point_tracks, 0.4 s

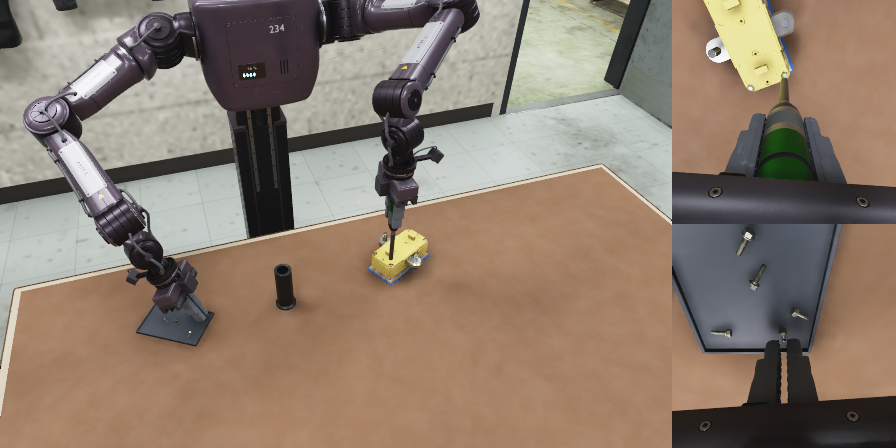R -308 204 1228, 43 72 55, 13 -65 75, 5. L 127 -14 1202, -2 76 64, 31 62 -72, 29. Base. Camera 1736, -1 -76 -65
0: (167.8, 277.7, 1.163)
1: (197.5, 317.2, 1.219)
2: (201.0, 308.7, 1.238)
10: (397.4, 171.9, 1.125)
11: (396.7, 223.4, 1.184)
12: (388.2, 209.8, 1.220)
base: (0.000, 0.000, 0.000)

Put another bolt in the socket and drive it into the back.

0: (165.9, 278.7, 1.166)
1: (194.9, 318.9, 1.221)
2: (198.9, 309.6, 1.242)
10: (397.6, 168.7, 1.118)
11: (394.3, 216.5, 1.188)
12: (390.8, 211.0, 1.202)
